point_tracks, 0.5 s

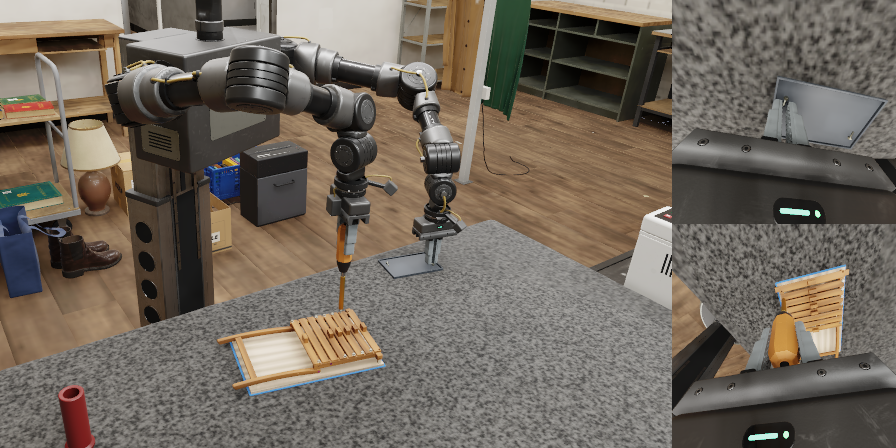R 20 44 1321, -8 90 43, 36 43 -83, 31. L 257 93 1672, -4 90 44, -93 13 -35, 7. Base. Camera 829, 5 -90 -44
0: (349.1, 191.6, 1.270)
1: (339.8, 238.2, 1.342)
2: (348.9, 249.2, 1.300)
10: (435.3, 217.4, 1.620)
11: (425.9, 258.3, 1.668)
12: (434.8, 256.8, 1.677)
base: (0.000, 0.000, 0.000)

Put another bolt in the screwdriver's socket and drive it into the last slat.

0: (348.9, 191.4, 1.271)
1: (342.2, 241.1, 1.331)
2: (345.7, 245.4, 1.315)
10: (434.8, 218.6, 1.622)
11: (424.9, 259.4, 1.670)
12: (434.1, 257.9, 1.680)
